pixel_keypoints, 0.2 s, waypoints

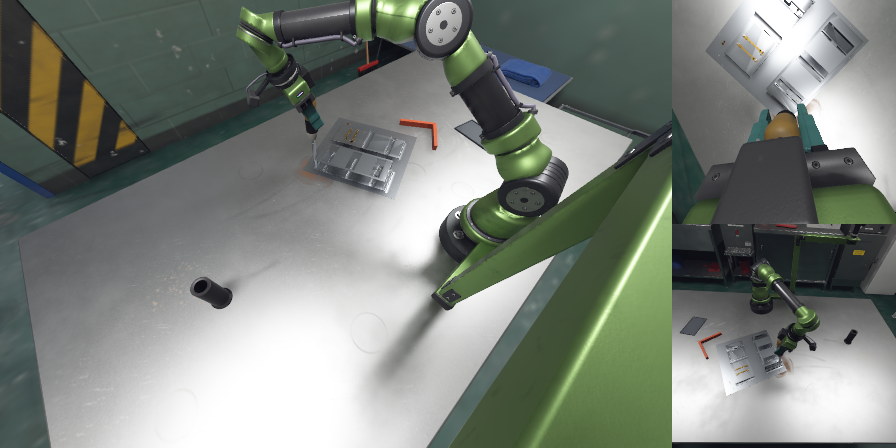R -60 -279 594, 38 30 88, 50 73 -47, 37. Camera 531, 0 -52 -85

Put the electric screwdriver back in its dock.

R450276477472329478480343485
